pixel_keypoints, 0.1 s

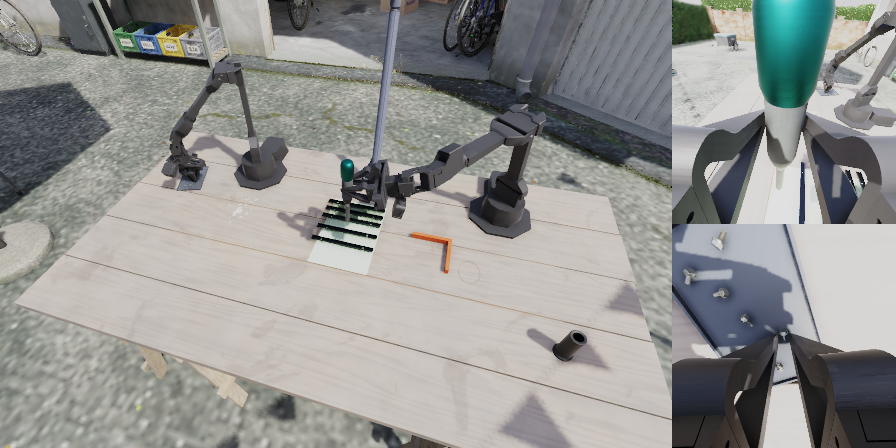R -576 -178 1429, 3 68 73, 96 19 -22, 10. L 27 -95 898, -94 7 32, 17 -73 66, 29. Camera 1683, -3 -68 -73

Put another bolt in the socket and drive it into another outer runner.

R348397500356432499360434501 L556436500511436497508451504
